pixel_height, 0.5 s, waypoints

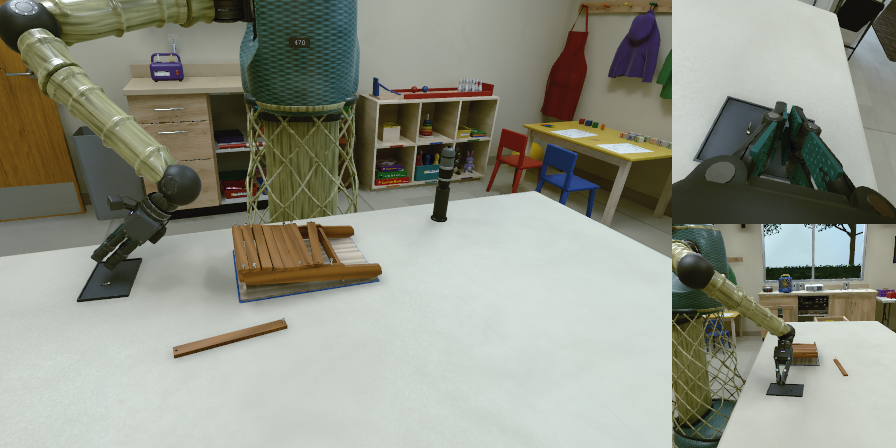R -489 468 761, -73 67 -16, -22 0 98, 6. Base. Camera 517, 1 45 89, 100 -2 0

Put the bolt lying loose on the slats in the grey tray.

R107257044500500500494 B500500500
